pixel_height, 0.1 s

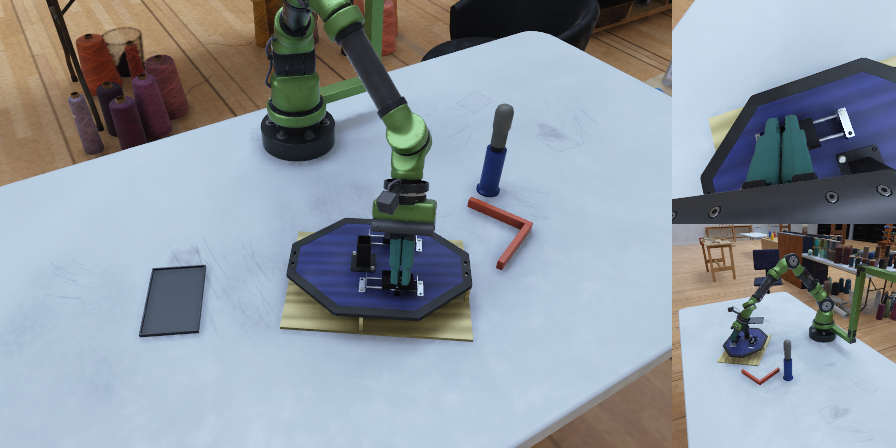R 97 684 613, -4 86 -51, -97 8 21, 6. Camera 768, -1 68 73, 100 1 0

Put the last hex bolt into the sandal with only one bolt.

R400273085500500500494
